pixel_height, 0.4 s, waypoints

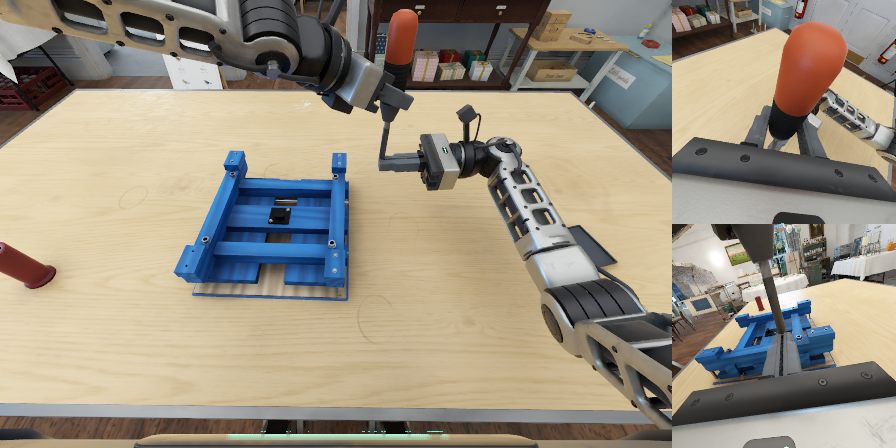R 94 322 398, -100 7 1, 1 0 100, 2. L 91 194 403, 76 49 42, 49 -1 -87, 36. Base. Head 0 52. Camera 454, 0 79 61, 100 0 0

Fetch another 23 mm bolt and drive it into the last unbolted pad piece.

R384162133500500500498 L394095259500500500490
